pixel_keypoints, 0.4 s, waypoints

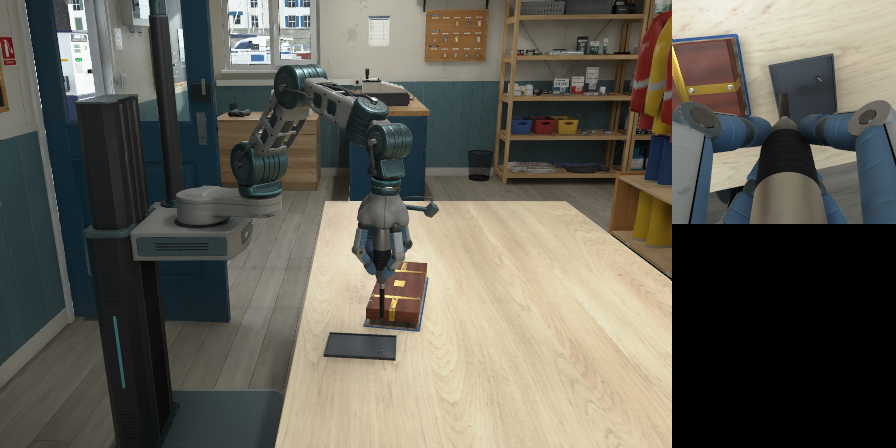R 91 88 1202, -4 95 30, -88 10 -46, 23, tips 0 -26 155, 28 0 156, 0 16 156, -15 0 156. Base. Camera 1374, -1 -95 -30

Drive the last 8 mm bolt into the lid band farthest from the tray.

R546503473549585470535587480t499526486i459493472m496468477r536491472 B500500500
